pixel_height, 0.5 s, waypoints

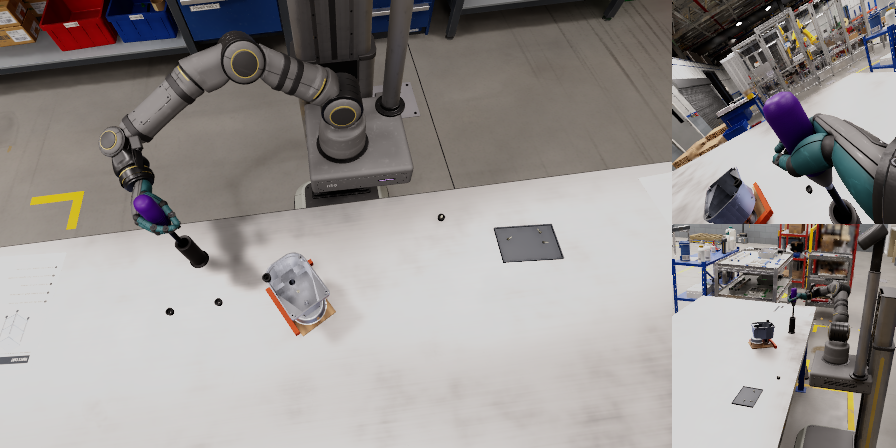R -350 643 341, 89 28 -35, -38 4 -93, 0, tips 13 39 103, 18 51 103, 4 41 103. Base. Camera 870, -4 89 46, 100 4 0

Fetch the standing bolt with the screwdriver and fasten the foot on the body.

R186212267499484500500t500503499i500499501m500498500 B500501500
